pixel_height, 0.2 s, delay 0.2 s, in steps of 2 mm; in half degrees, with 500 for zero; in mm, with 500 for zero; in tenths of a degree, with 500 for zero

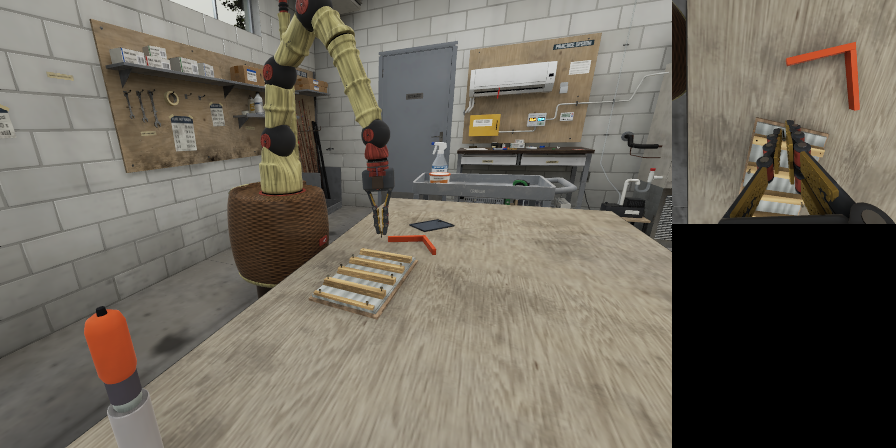R 131 291 891, 6 100 -5, 98 -7 -20, 6. Base. Camera 1141, -1 29 96, 100 3 0

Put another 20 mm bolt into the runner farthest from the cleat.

R368229422470505506501 B500500500
